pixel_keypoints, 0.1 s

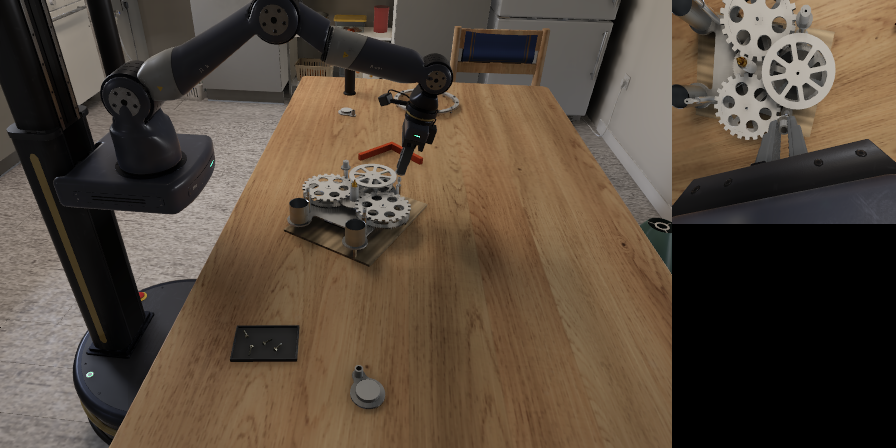R 153 -134 1155, -22 79 58, 12 -57 82, 13. Base. Camera 1439, 1 -82 -57

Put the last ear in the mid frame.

R581345501564418506564412497
